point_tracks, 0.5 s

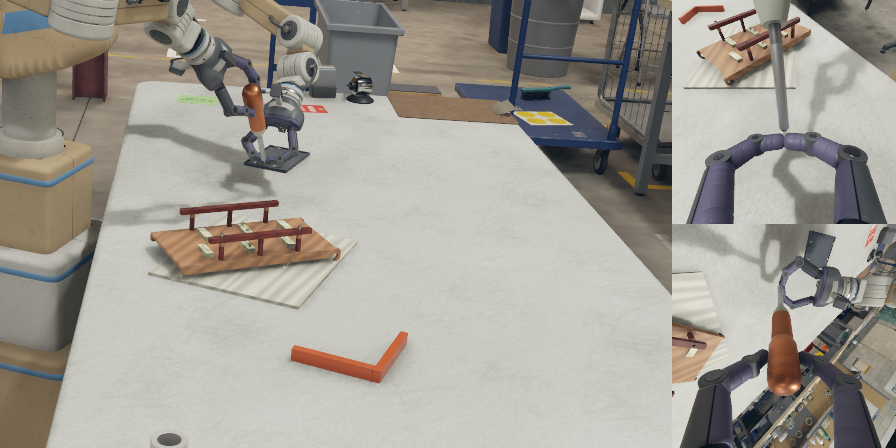R -149 -221 1960, 52 47 71, 21 -88 43, 29, tips 0 -24 145, 0 22 146. L -138 -115 2129, -26 85 -46, -96 -18 21, 0, tips 0 7 128, 0 -6 129. Base. Camera 739, 9 -93 -36
0: (210.7, 60.1, 1.874)
1: (247.8, 110.4, 1.950)
2: (254.5, 87.6, 1.970)
3: (0.000, -0.024, 0.145)
4: (0.000, 0.022, 0.146)
10: (281.0, 113.9, 2.185)
11: (258.6, 162.8, 2.131)
12: (268.4, 164.6, 2.127)
13: (0.000, 0.007, 0.128)
14: (0.000, -0.006, 0.129)
base: (0.000, 0.000, 0.000)

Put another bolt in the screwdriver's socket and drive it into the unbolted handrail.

0: (221.1, 49.2, 1.881)
1: (246.0, 105.9, 1.954)
2: (258.7, 92.9, 1.965)
3: (0.000, 0.000, 0.135)
4: (0.000, -0.013, 0.128)
10: (280.9, 114.0, 2.185)
11: (258.5, 162.9, 2.132)
12: (268.3, 164.7, 2.128)
13: (0.000, 0.002, 0.125)
14: (0.000, 0.005, 0.120)
